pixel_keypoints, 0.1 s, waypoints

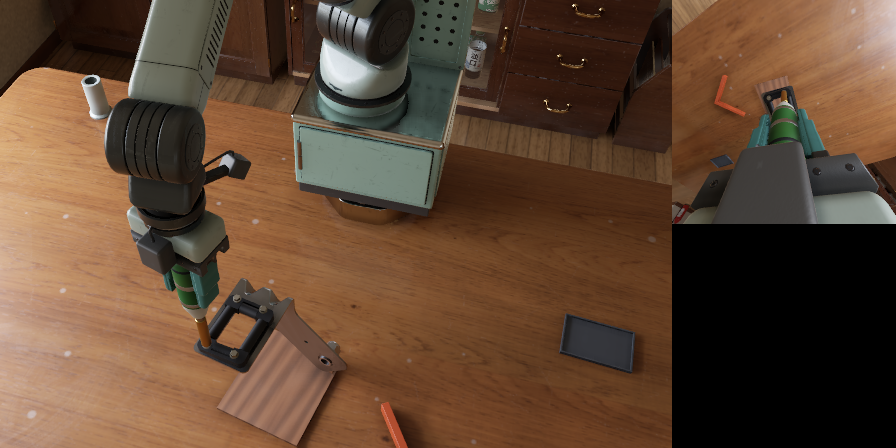R -169 71 810, -1 66 75, -86 -39 33, 38. Camera 1002, 1 -64 -77

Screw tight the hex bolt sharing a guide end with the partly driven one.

R338486496371600501340574496
